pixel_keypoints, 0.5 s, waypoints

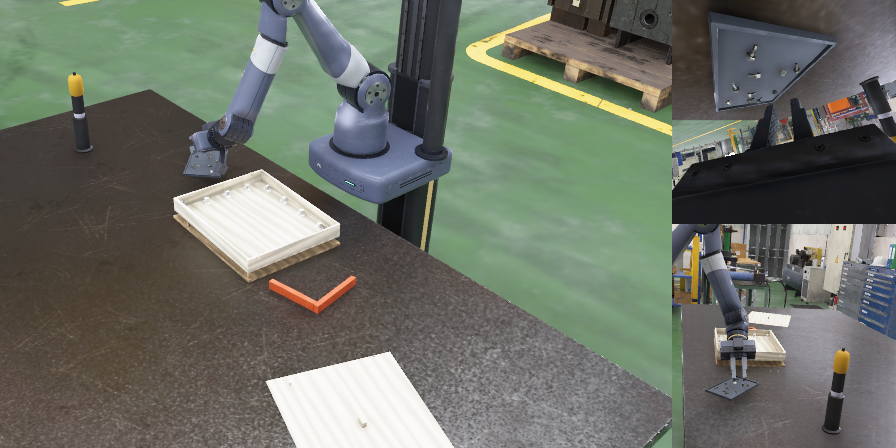R -361 -198 2175, -54 16 82, -79 22 -57, 20. Base. Camera 1062, 5 -84 -54

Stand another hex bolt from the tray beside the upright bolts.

R386375511371384509358389509 B500500500
